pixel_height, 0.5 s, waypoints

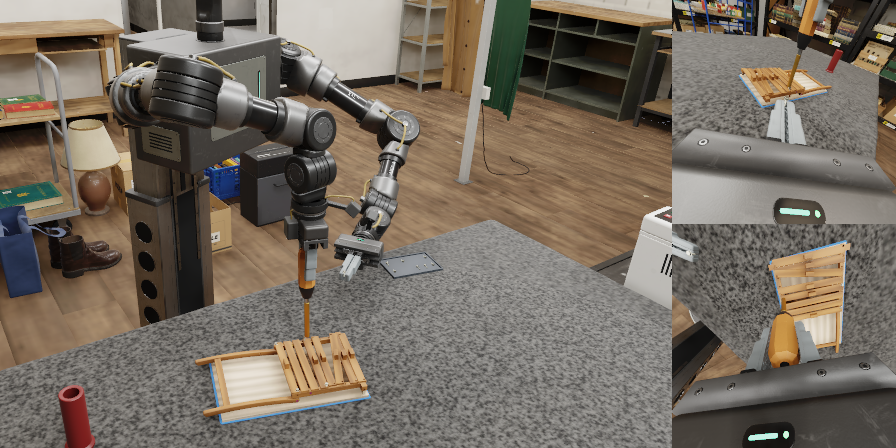R -25 624 1057, 0 100 0, 30 0 -95, 31. L 59 730 1219, -34 16 -93, -94 0 34, 2. Base. Camera 829, 2 44 90, 100 -5 0

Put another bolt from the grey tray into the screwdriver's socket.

R306268205500500500469 L345273099500500500501 B500500500
